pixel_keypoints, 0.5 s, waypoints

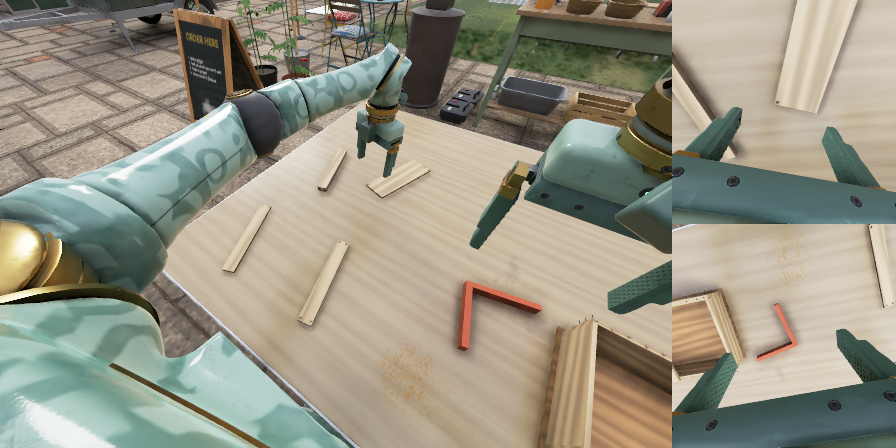R 202 38 234, 0 64 76, -82 -44 37, 110. L 98 -159 633, 0 64 76, 59 62 -52, 89. Base. Head 35 50. Camera 468, 0 -64 -77

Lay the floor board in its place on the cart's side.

L553364535559443531532411529 B500500500 E499500
